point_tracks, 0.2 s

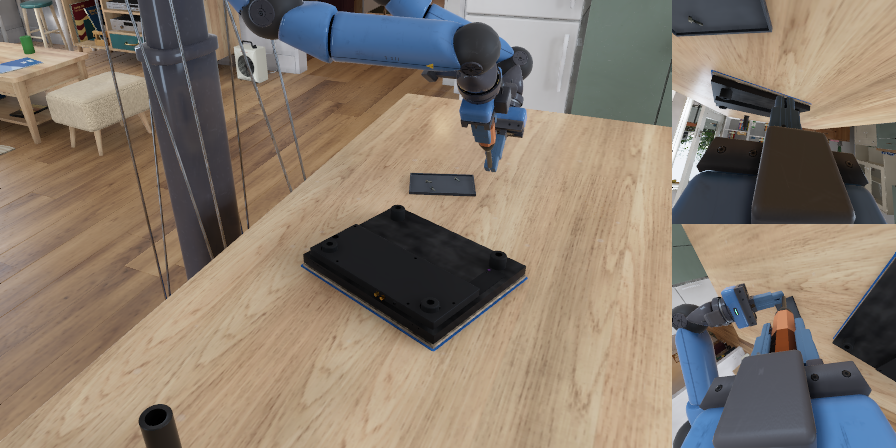R 273 -176 1063, 30 38 88, -31 91 -29, 31. L 323 -124 1215, -25 96 -11, 91 19 -38, 2. Base. Camera 638, -4 -85 -52
0: (479.3, 88.4, 0.958)
1: (487.9, 114.6, 1.070)
2: (481.1, 138.8, 1.055)
10: (502.7, 109.5, 1.229)
11: (495.4, 164.4, 1.211)
12: (485.0, 162.8, 1.219)
base: (0.000, 0.000, 0.000)

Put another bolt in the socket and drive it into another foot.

0: (478.9, 89.7, 0.963)
1: (485.8, 122.7, 1.072)
2: (483.2, 132.1, 1.066)
10: (502.6, 109.1, 1.227)
11: (494.9, 163.9, 1.210)
12: (485.1, 162.4, 1.217)
